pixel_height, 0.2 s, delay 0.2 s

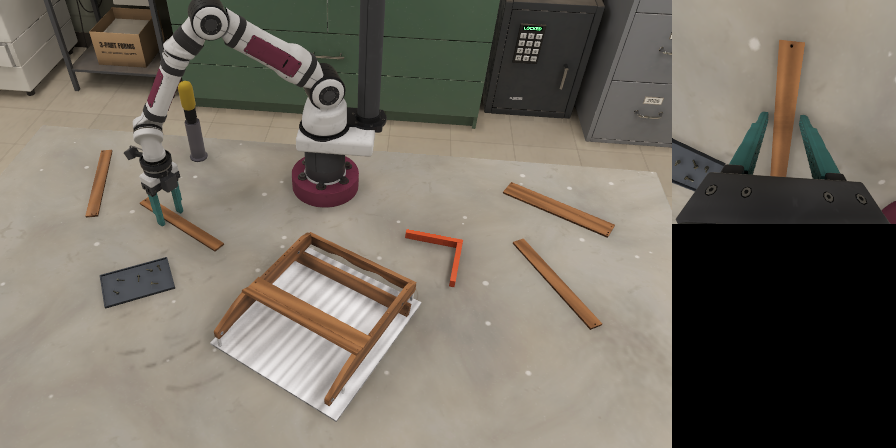R -405 985 1071, 0 100 0, 61 0 79, 46. Camera 997, 0 69 72, 100 0 0

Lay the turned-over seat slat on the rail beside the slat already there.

R169213012500500500462
